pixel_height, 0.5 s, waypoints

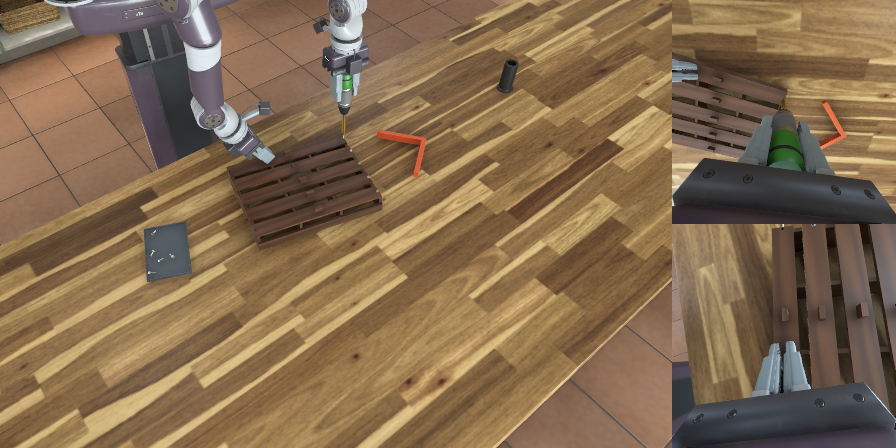R -163 962 1005, 46 85 27, 51 0 -86, 8. L 29 830 1086, 0 100 0, 86 0 51, 33. Base. Camera 1022, 1 77 63, 100 -1 0

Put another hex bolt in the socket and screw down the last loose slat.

R265155057500500500501 L343091190500500500468 B500500500
